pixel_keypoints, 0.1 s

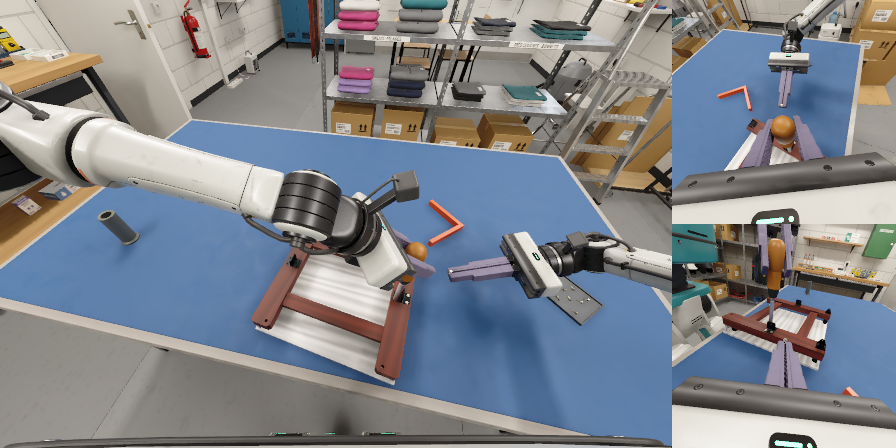R 262 111 531, -95 21 24, 0 -75 66, 2. L 146 64 421, 68 32 66, 28 72 -63, 35. Base. Camera 565, 0 -66 -75

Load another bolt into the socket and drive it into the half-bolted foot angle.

R677560502617578505615569497 L544529509584562535578549482 B500500500
